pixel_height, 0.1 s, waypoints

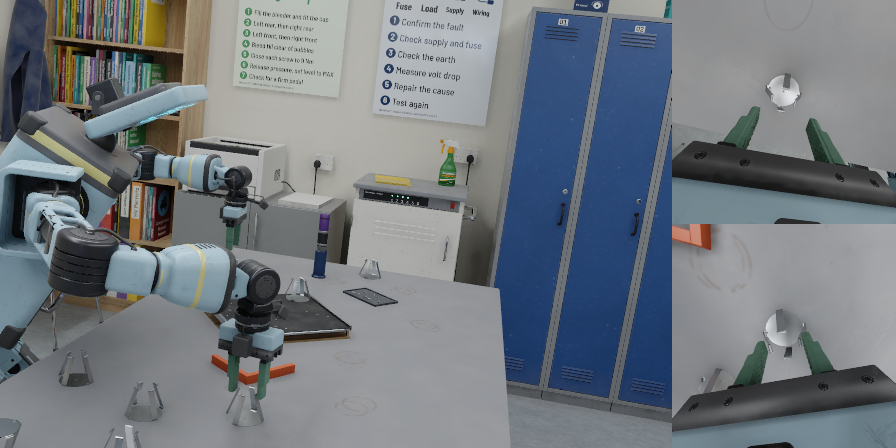R -104 588 1288, 1 100 0, 93 -1 -36, 49. L -264 539 2211, -1 100 0, -13 0 -99, 66. Base. Camera 649, 2 20 98, 99 -11 0

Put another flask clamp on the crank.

R246387062500499500484 L232243110501501501500 B500500500
